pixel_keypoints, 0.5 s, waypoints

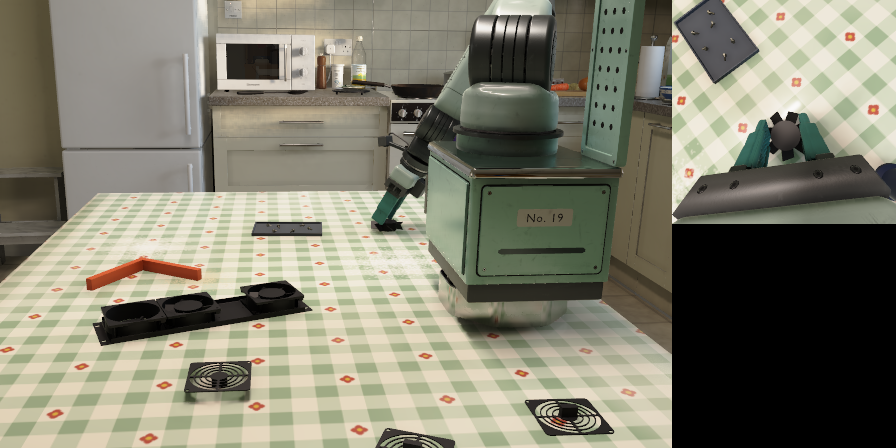R 104 -21 1522, -46 78 43, 43 -23 87, 42. Camera 400, 1 -97 -25

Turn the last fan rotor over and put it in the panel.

R575417500542488503551480497
